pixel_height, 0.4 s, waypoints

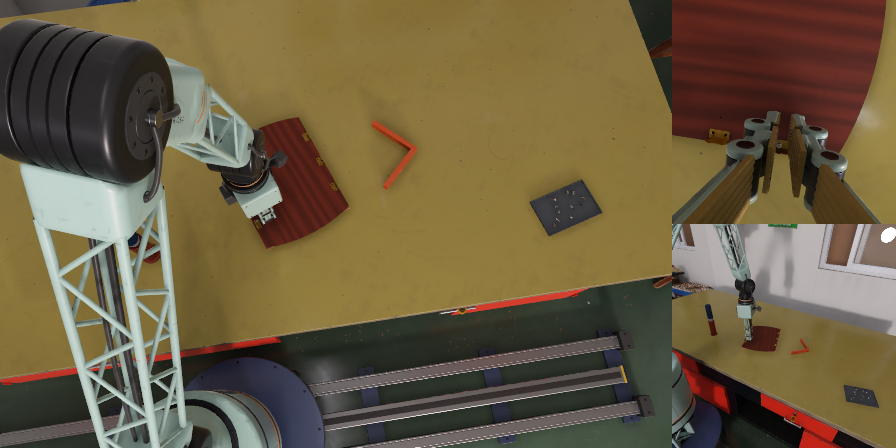R -174 1177 397, 1 100 0, 50 0 -87, 11. Base. Camera 1235, -1 95 30, 100 1 0

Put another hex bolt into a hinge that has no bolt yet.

R332207059485529487500 B500500500
